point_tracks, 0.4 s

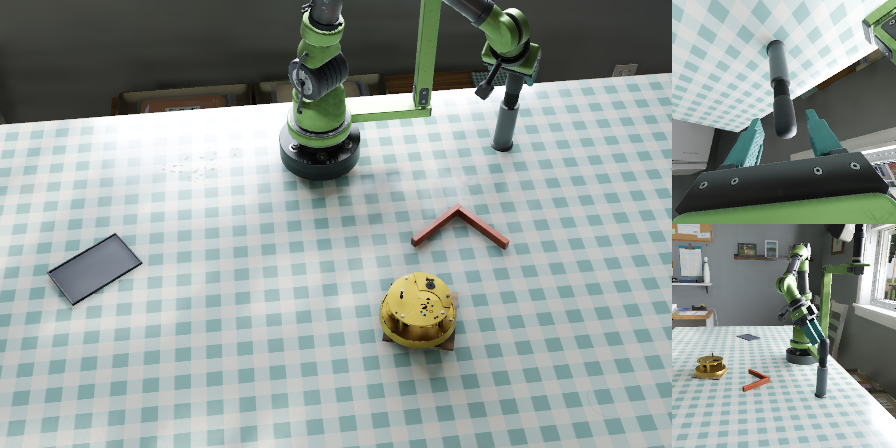R 342 -291 1560, 26 14 95, -89 -34 30, 60. Camera 1974, 0 -65 -76
0: (509.5, 49.9, 1.445)
1: (533.2, 77.5, 1.548)
2: (493.2, 65.6, 1.572)

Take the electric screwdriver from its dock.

0: (509.8, 54.1, 1.466)
1: (533.2, 81.0, 1.568)
2: (493.7, 69.2, 1.592)
